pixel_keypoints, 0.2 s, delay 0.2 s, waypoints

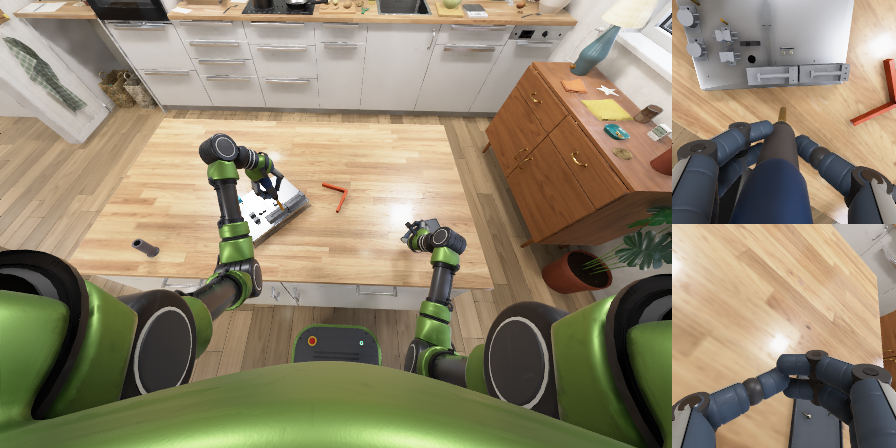R 308 17 909, 8 -36 93, 72 -62 -31, 0, tips 0 -5 128, 12 3 130, -12 5 131. L -226 -119 798, 12 51 85, 80 -56 22, 19, tips 0 17 144, 12 -18 146, -12 -21 147. Base. Camera 876, 0 -50 -87

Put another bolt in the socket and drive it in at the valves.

R568531531556502508559496504t500504497i500497499m500495497 L453415499470450489464454498t500471484i500523490m500527488 B500501500
